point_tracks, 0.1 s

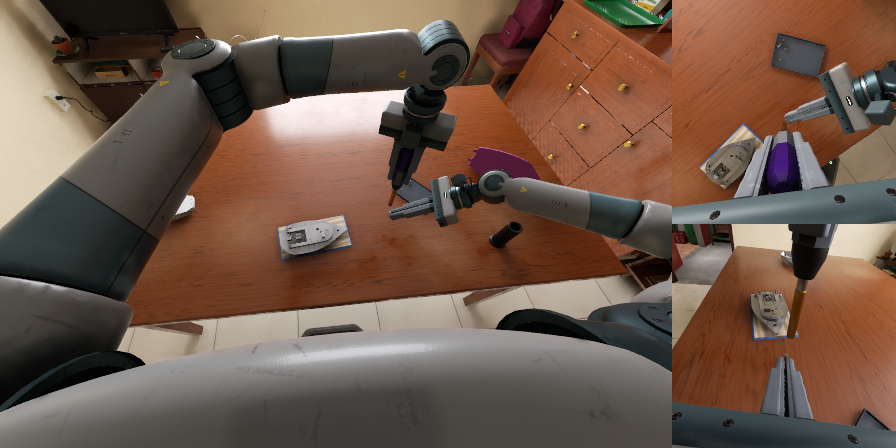R 174 -28 719, -81 24 53, 8 -86 51, 2. L 153 -116 579, 1 50 86, 92 34 -21, 29. Base. Camera 688, 0 -50 -86
0: (434.6, 202.3, 0.655)
1: (393.3, 216.7, 0.714)
2: (393.1, 210.7, 0.725)
10: (412.0, 133.5, 0.475)
11: (408.6, 177.7, 0.573)
12: (388.9, 171.7, 0.584)
base: (0.000, 0.000, 0.000)

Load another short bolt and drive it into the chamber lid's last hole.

0: (431.8, 203.3, 0.659)
1: (390.8, 217.2, 0.717)
2: (390.6, 211.6, 0.727)
10: (409.7, 139.8, 0.489)
11: (405.0, 181.1, 0.589)
12: (389.7, 176.3, 0.597)
